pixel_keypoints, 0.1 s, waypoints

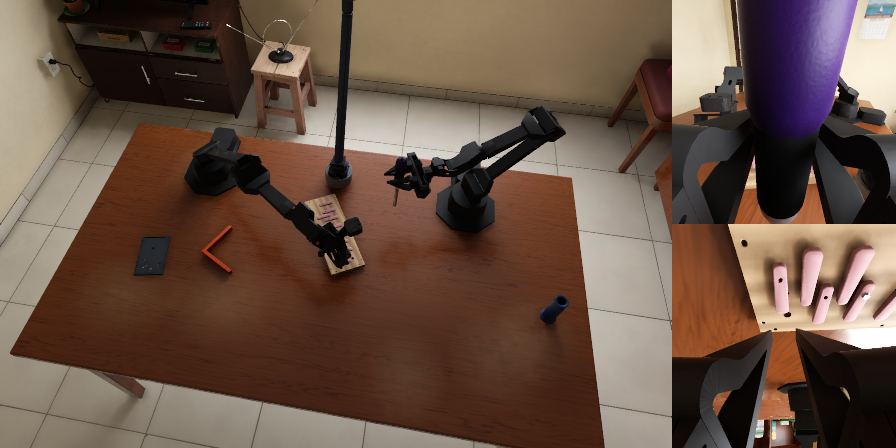R 38 95 1531, 48 33 81, -35 -78 52, 19. L 163 -140 1456, -98 17 -11, -21 -81 55, 29. Camera 1395, -1 -55 -83

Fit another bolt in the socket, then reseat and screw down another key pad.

R494531509513554509509539508 L589420500550423498553438501
